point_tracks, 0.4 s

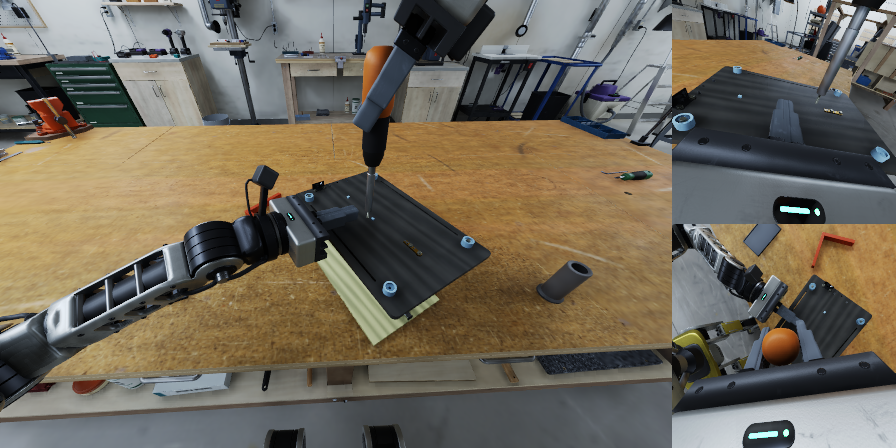R 36 -126 249, -46 59 66, 19 -66 72, 34. L 23 -18 383, 85 -25 46, 51 57 -64, 0. Base. Head -2 42. Camera 444, 0 -74 -67
0: (456.2, -36.5, 0.170)
1: (365.2, 117.7, 0.229)
2: (369.4, 103.2, 0.269)
10: (281.1, 231.2, 0.327)
11: (352.0, 215.9, 0.376)
12: (345.5, 209.5, 0.389)
base: (0.000, 0.000, 0.000)
head: (-0.034, 0.734)

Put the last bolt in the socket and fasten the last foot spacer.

0: (517.8, -5.6, 0.139)
1: (412.5, 174.7, 0.182)
2: (389.0, 151.9, 0.214)
10: (283.2, 229.5, 0.326)
11: (353.6, 215.6, 0.377)
12: (347.1, 209.3, 0.390)
head: (-0.035, 0.734)
